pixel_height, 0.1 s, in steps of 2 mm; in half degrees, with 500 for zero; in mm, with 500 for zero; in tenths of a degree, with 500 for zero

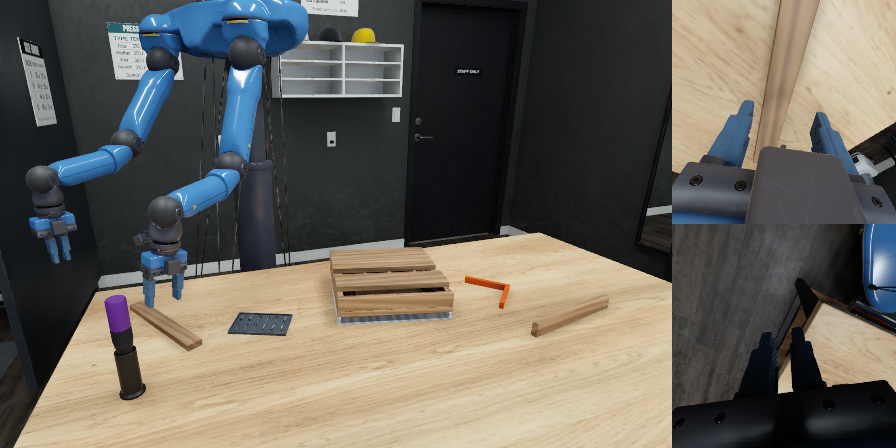R -789 421 1053, 0 100 0, 60 0 80, 18. L -436 469 896, -14 99 -4, -61 -12 -78, 62. Base. Camera 1317, 0 30 95, 100 1 0

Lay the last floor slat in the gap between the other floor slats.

R060256448 L168306415504503487500 B500500500
